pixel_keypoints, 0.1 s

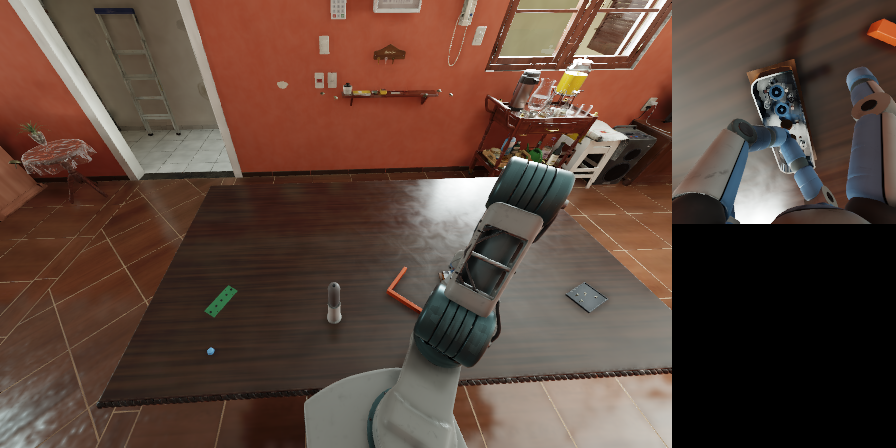R 422 205 861, 1 71 70, -42 -63 65, 0, tips 0 -10 156, 98 0 156, 0 8 156, -109 0 150. Base. Head -11 44. Camera 807, 0 -72 -70

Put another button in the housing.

R632560511622596506616586514t500504498i500500500m500493496r500500500
